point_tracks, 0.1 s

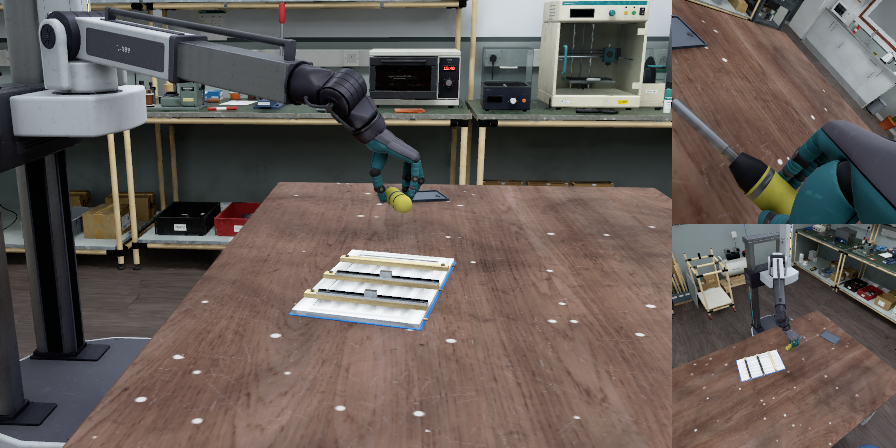R 117 -56 1429, 0 96 26, 96 -8 27, 27, tips 17 23 122, 18 66 123, 4 65 122, -12 64 119, -28 62 108. Base. Camera 1165, 0 -97 -26
0: (396.4, 132.3, 1.397)
1: (383.7, 194.8, 1.422)
2: (406.6, 193.2, 1.435)
3: (0.017, 0.023, 0.122)
4: (0.018, 0.066, 0.123)
5: (0.004, 0.065, 0.122)
6: (-0.012, 0.064, 0.119)
7: (-0.028, 0.062, 0.108)
base: (0.000, 0.000, 0.000)

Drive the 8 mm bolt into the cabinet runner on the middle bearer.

0: (401.0, 130.1, 1.392)
1: (392.0, 192.7, 1.419)
2: (408.0, 191.6, 1.427)
3: (0.018, 0.062, 0.105)
4: (0.020, 0.042, 0.115)
5: (0.004, 0.055, 0.118)
6: (-0.012, 0.060, 0.118)
